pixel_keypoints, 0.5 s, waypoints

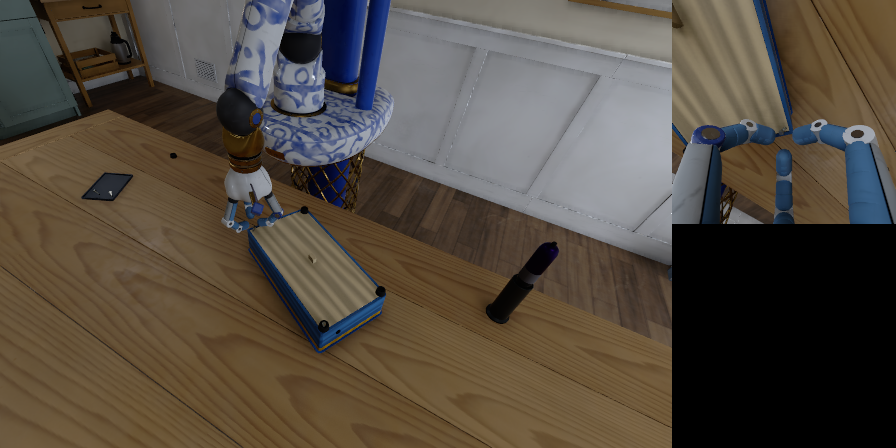R -181 -2 693, -10 72 68, -98 -17 4, 22, tips 0 -19 132, 16 9 132, -16 9 132. Base. Camera 577, 9 -73 -68

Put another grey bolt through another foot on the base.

R412442525425509523410505522t500500500i500500500m500500500 B500500500
